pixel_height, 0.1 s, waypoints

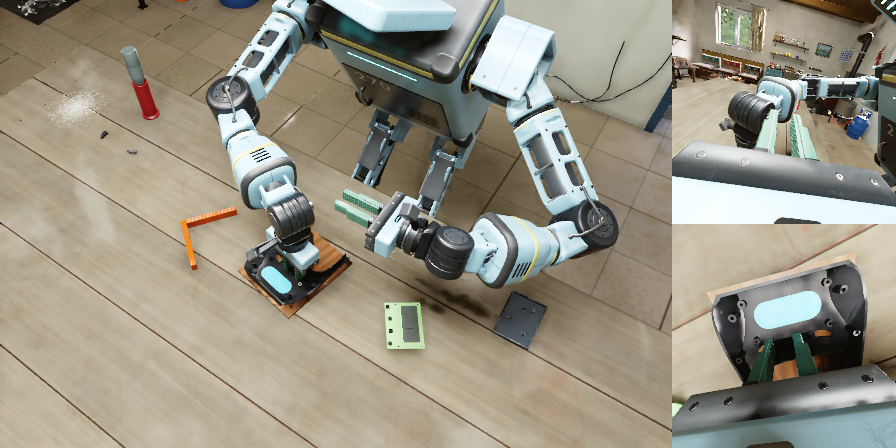R -98 1037 650, -4 100 5, -70 -6 71, 26. L 12 791 641, -84 -1 54, 54 1 84, 18. Base. Camera 1062, -1 80 60, 100 1 0

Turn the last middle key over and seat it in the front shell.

R294269025499500500495 L344200271499500499500 B500500500
